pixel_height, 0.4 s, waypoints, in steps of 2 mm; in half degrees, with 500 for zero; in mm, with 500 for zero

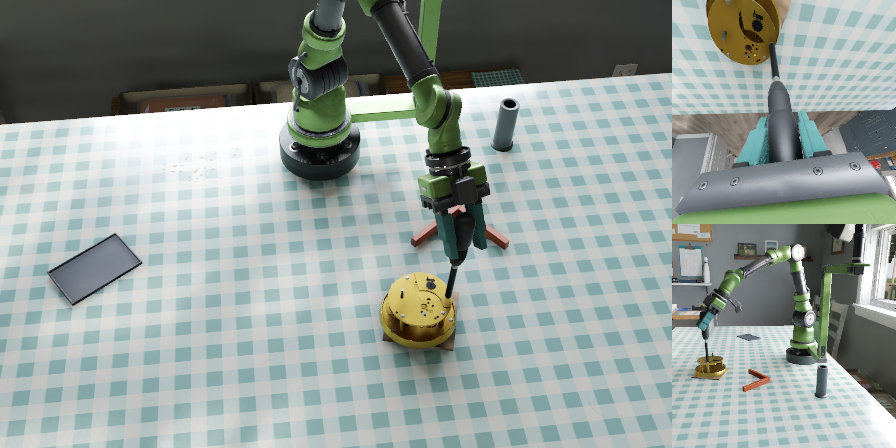R 197 988 797, 22 82 -53, 92 0 39, 39. Camera 1974, 0 76 65, 100 0 0

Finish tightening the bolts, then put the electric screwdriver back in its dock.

R464247489500500500490
